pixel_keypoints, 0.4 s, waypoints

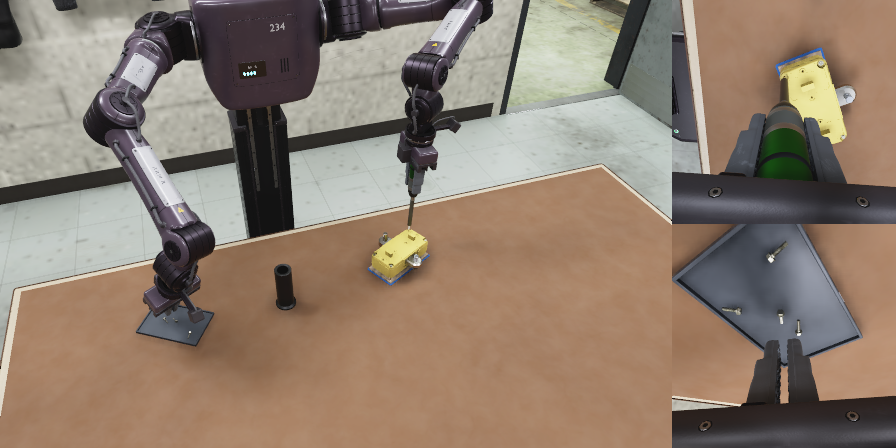R -372 188 1215, -30 50 81, -69 48 -55, 6. L 186 -96 1303, -2 77 64, 30 62 -73, 29. Base. Camera 1736, -1 -76 -65

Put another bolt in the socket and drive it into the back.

R337591499340618501329629498 L582378503577446511573439495 B500500500
